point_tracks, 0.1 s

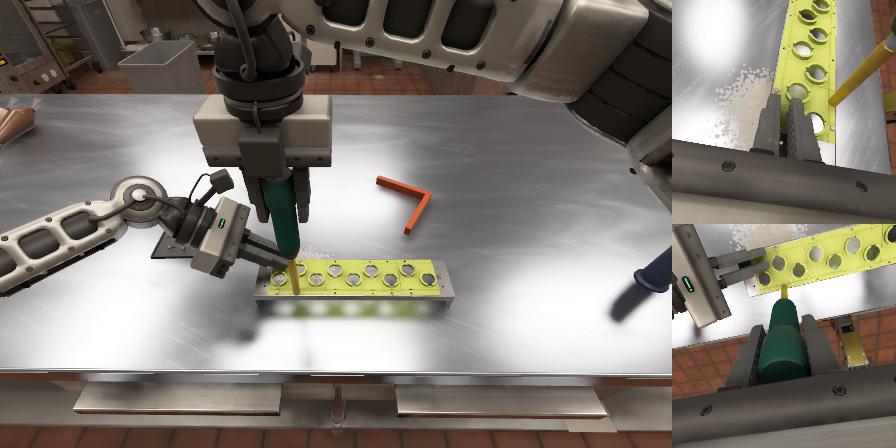R -60 -16 336, 0 70 71, 100 0 0, 34. L -89 56 481, 82 40 40, 0 71 -70, 8. Base. Head 0 45. Camera 439, 0 -71 -71
0: (264.6, 104.3, 0.251)
1: (258.4, 208.7, 0.336)
2: (306.2, 208.9, 0.336)
10: (206.1, 228.4, 0.432)
11: (278.8, 264.9, 0.471)
12: (281.2, 251.0, 0.491)
base: (0.000, 0.000, 0.000)
head: (0.002, 0.784)

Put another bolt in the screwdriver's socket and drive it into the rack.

0: (265.2, 107.6, 0.253)
1: (263.1, 210.7, 0.339)
2: (302.2, 210.8, 0.339)
10: (207.1, 229.9, 0.435)
11: (279.1, 266.6, 0.473)
12: (281.5, 252.4, 0.494)
